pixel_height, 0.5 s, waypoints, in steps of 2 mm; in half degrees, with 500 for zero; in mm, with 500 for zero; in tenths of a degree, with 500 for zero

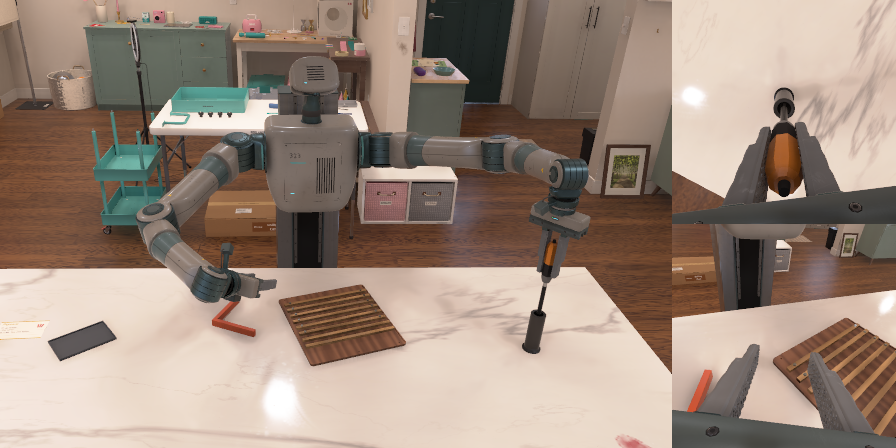R -178 874 1373, 36 47 81, 91 0 -41, 56. L 553 766 1287, 0 100 1, -70 0 71, 27. Base. Camera 1775, 1 45 89, 100 -3 0

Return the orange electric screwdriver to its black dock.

R261280451500500500500 L542292470500500500490 B500500500
